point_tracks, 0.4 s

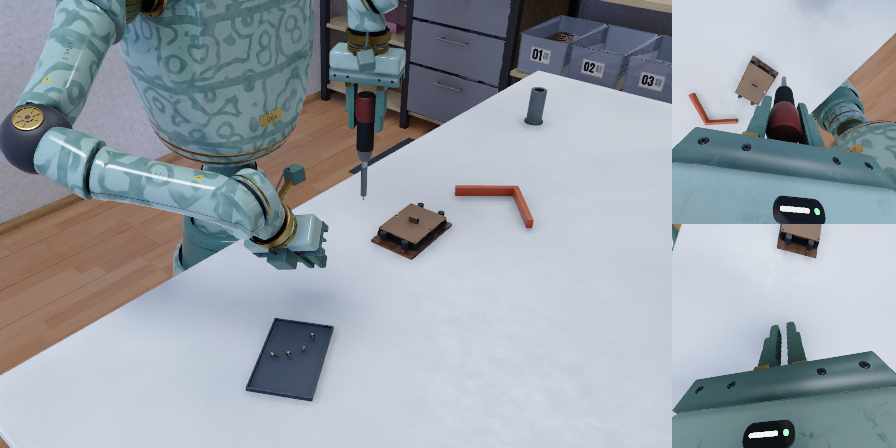R -33 56 993, 41 40 82, 90 -5 -43, 10. L 49 -168 1037, 0 83 56, -95 -17 25, 34. Base. Camera 1446, 0 -83 -55
0: (277.0, 229.2, 0.894)
1: (305.6, 259.0, 0.999)
2: (322.3, 258.5, 0.986)
10: (366.9, 49.0, 0.970)
11: (349.0, 118.7, 1.044)
12: (380.8, 122.9, 1.031)
base: (0.000, 0.000, 0.000)

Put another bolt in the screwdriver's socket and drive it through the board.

0: (284.7, 241.8, 0.857)
1: (290.1, 300.2, 0.938)
2: (309.9, 297.6, 0.937)
10: (377.8, 55.5, 0.989)
11: (362.1, 127.1, 1.051)
12: (387.5, 124.3, 1.060)
